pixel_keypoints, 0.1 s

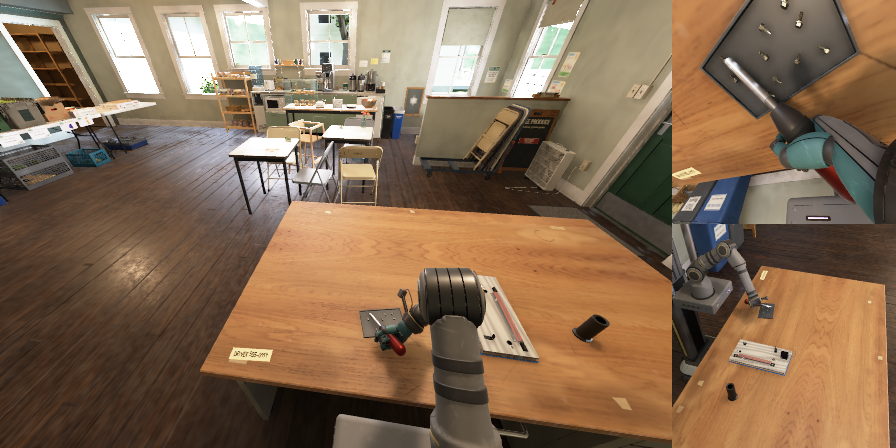R 112 352 664, -97 21 -12, 14 91 40, 0, tips 30 55 86, 16 29 62, 4 28 61. Base. Camera 733, 0 -80 -59

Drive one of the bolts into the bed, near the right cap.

R573658504535671504536678504t497508495i501506479m500511484 B500500500
